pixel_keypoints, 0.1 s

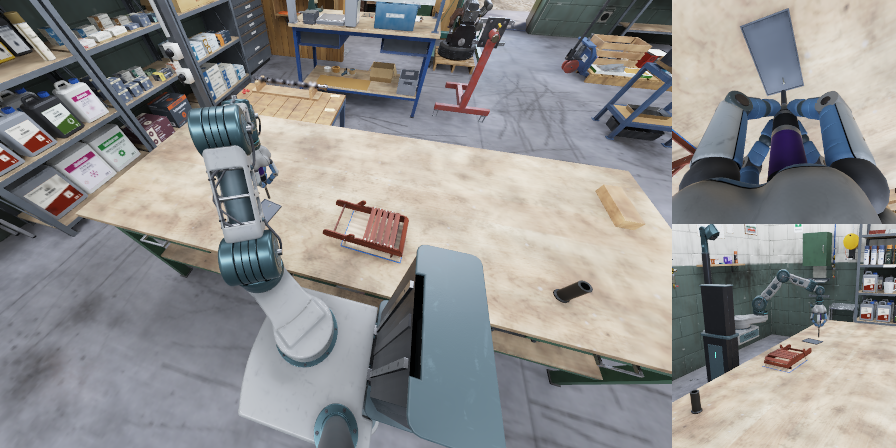R -292 -173 900, -2 59 81, -3 -81 59, 21, tips 0 -20 155, 19 0 156, 0 20 155, -19 0 154. Base. Head -75 54. Camera 775, 0 -59 -81

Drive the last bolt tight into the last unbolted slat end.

R421404521428444524429437514t501523487i461497471m503462472r534497476 B500500500
